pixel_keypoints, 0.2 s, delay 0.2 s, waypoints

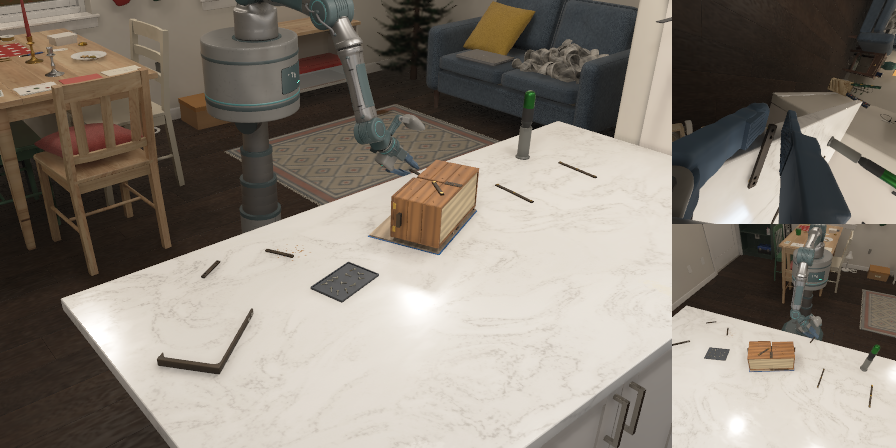R 254 -187 2286, 61 38 69, 54 -84 -1, 20. Base. Camera 1674, -1 -88 -47

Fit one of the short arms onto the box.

R556389500573420500578408500 B500500500
